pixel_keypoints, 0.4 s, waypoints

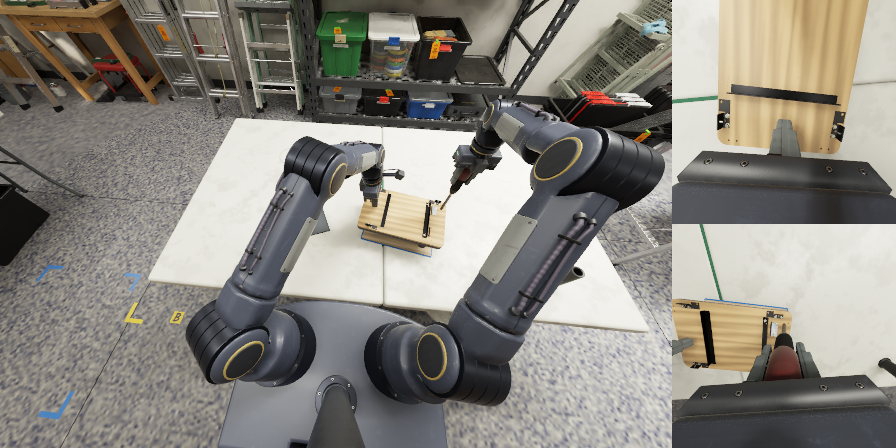R 403 -142 726, 0 51 86, 100 8 -5, 33. L 146 -77 840, 20 56 80, -27 82 -50, 0. Base. Camera 798, 0 -52 -85

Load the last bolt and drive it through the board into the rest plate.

R644390498620434497626434499 L535434500 B500500500
